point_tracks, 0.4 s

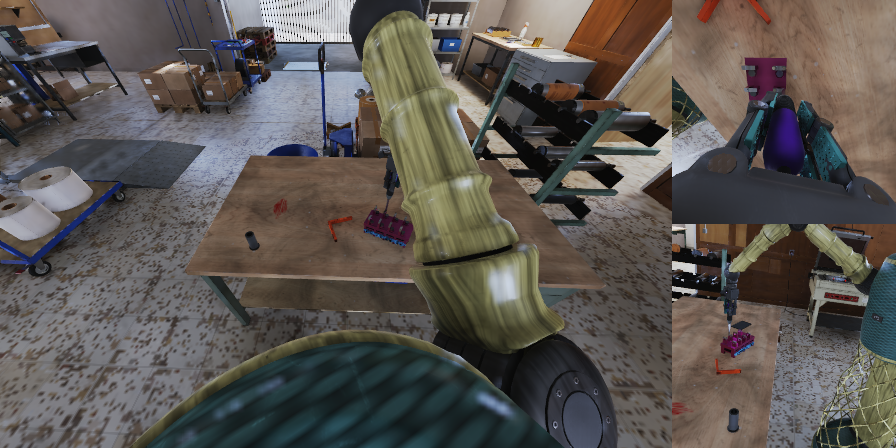R 245 -175 982, -1 68 74, 69 -52 49, 29. Base. Head -27 47. Camera 1619, 0 -68 -73
0: (396.9, 158.8, 0.893)
1: (387.7, 185.6, 0.970)
2: (394.2, 180.7, 0.994)
base: (0.000, 0.000, 0.000)
head: (-0.472, 0.819)

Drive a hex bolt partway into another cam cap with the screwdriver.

0: (396.6, 159.5, 0.896)
1: (388.5, 185.5, 0.976)
2: (393.0, 182.1, 0.993)
